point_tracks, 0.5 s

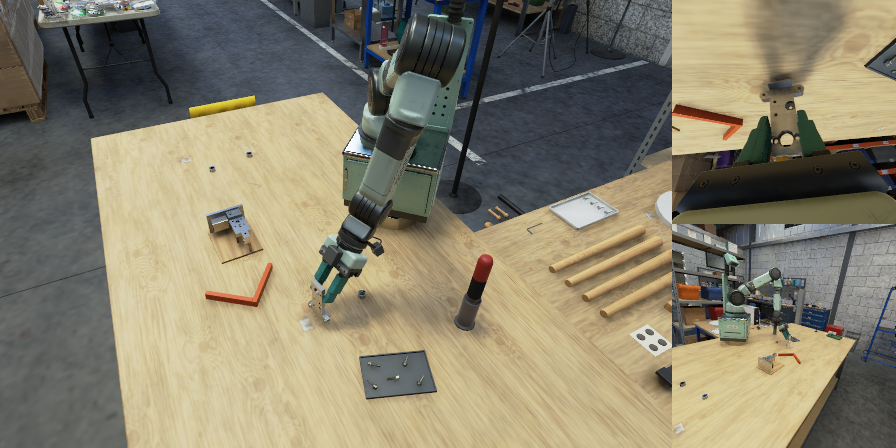R -29 152 968, -46 85 27, 62 52 -58, 37. Camera 841, 1 -75 -66
0: (347.0, 246.1, 0.935)
1: (314.8, 282.5, 0.985)
2: (330.1, 298.1, 0.951)

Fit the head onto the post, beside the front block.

0: (309.6, 226.0, 0.905)
1: (290.5, 264.3, 0.975)
2: (301.9, 277.0, 0.947)
